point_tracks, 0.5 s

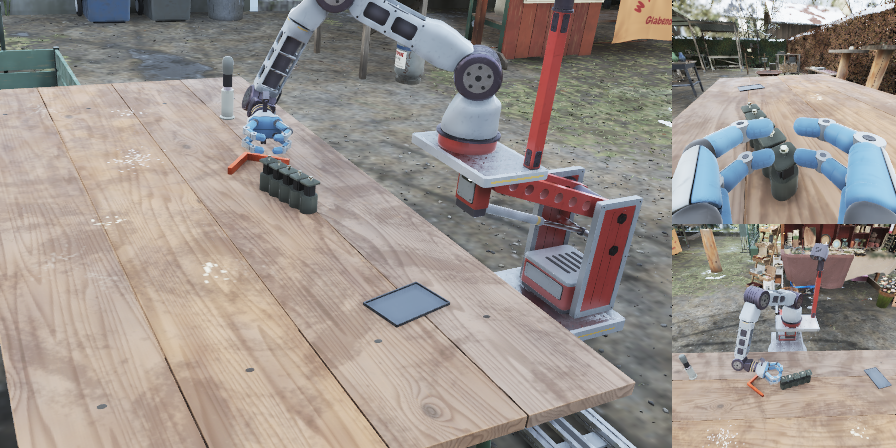R -168 -197 1913, 19 58 -79, -97 0 -23, 19, tips 18 -18 130, 18 18 131, -18 18 130, -18 -18 131. Base. Camera 1544, 7 -90 -44
0: (263.2, 122.8, 2.008)
1: (276.1, 145.4, 1.917)
2: (260.6, 145.0, 1.908)
3: (0.018, -0.018, 0.130)
4: (0.018, 0.018, 0.131)
5: (-0.018, 0.018, 0.130)
6: (-0.018, -0.018, 0.131)
base: (0.000, 0.000, 0.000)

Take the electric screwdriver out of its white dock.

0: (262.7, 114.2, 2.012)
1: (275.7, 136.4, 1.921)
2: (260.2, 136.0, 1.912)
4: (0.018, 0.018, 0.130)
5: (-0.018, 0.019, 0.130)
6: (-0.018, -0.019, 0.130)
